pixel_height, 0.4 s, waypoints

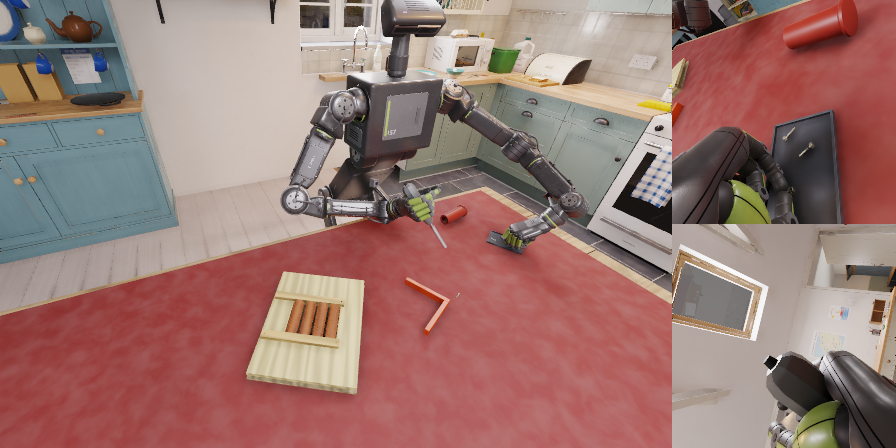R 281 407 736, 74 -65 -16, -31 -13 -94, 1, tips 15 39 122, 17 68 124, 6 43 77, -10 38 74, -22 36 71. L 631 681 829, 0 100 -1, 99 0 -11, 0, tips 18 -40 105, 19 -54 107, 6 -43 68, -10 -41 61, -21 -40 55. Base. Camera 681, 2 58 81, 100 -3 0

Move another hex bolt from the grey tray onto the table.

R436188274500500500499t501505499i500500500m500499496r500503491l501503489 L512247000500500500500t500499499i500502499m500500501r500500501l500500500 B500500500
